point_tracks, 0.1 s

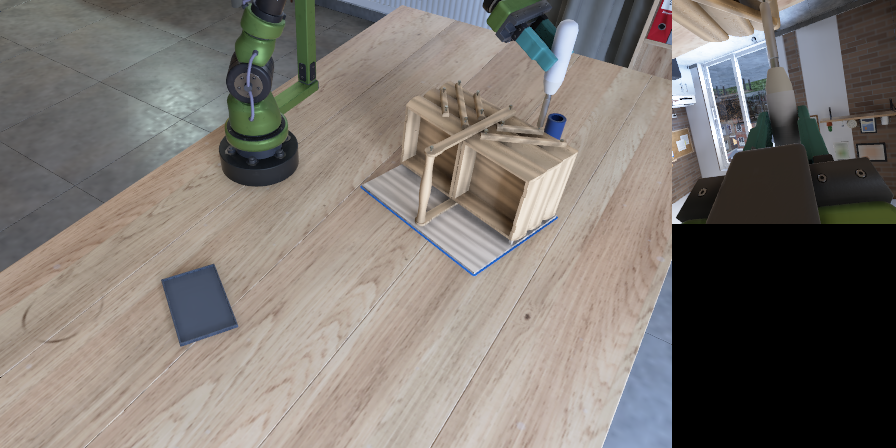R 367 -280 955, 57 80 -21, 78 -43 45, 33. Camera 1533, 1 -72 -69
0: (509.1, 4.2, 0.980)
1: (544.5, 60.5, 0.943)
2: (563.7, 50.9, 0.967)

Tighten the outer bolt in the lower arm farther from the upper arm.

0: (509.0, 5.7, 0.981)
1: (550.4, 59.0, 0.952)
2: (557.6, 55.4, 0.961)
